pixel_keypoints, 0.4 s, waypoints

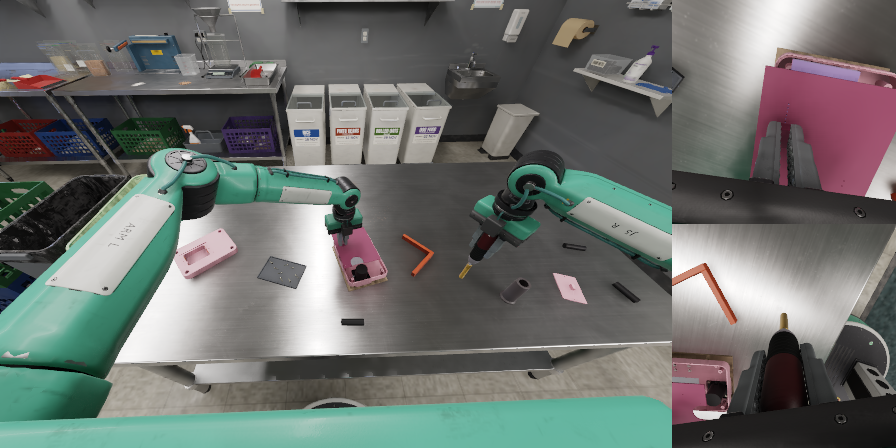R 357 58 560, 0 70 71, 53 61 -59, 30. L 23 59 784, 0 70 72, 96 -21 21, 7. Base. Camera 707, 0 -70 -72

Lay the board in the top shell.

R670479497639527487649538509 L511495512512531510508533513 B500500500
